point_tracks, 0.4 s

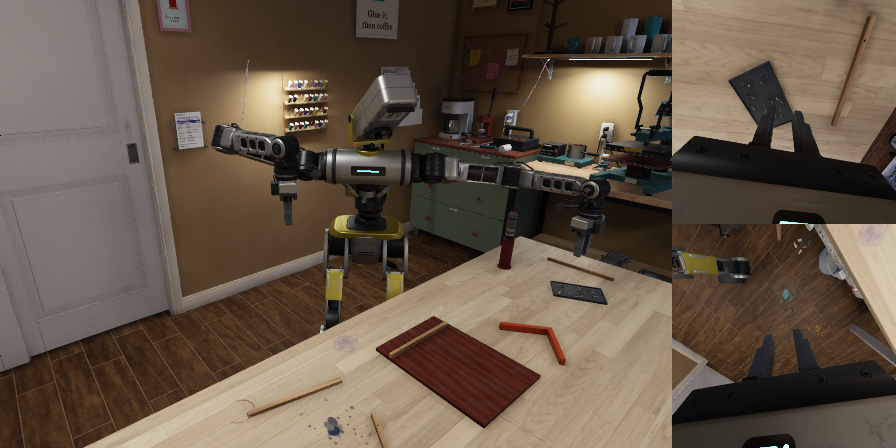R -138 -15 1208, 0 93 36, 17 36 -92, 27. L 780 89 1328, -1 93 36, 84 -19 51, 24. Base. Camera 679, 0 -93 -36
0: (285.7, 177.7, 1.165)
1: (286.8, 215.1, 1.230)
2: (287.9, 220.7, 1.187)
10: (587.9, 215.4, 1.286)
11: (583.3, 249.2, 1.340)
12: (575.8, 252.3, 1.317)
base: (0.000, 0.000, 0.000)

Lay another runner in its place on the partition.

0: (285.7, 177.8, 1.165)
1: (286.8, 215.3, 1.230)
2: (287.9, 220.9, 1.187)
10: (599.5, 210.4, 1.314)
11: (593.5, 243.4, 1.370)
12: (588.4, 247.0, 1.343)
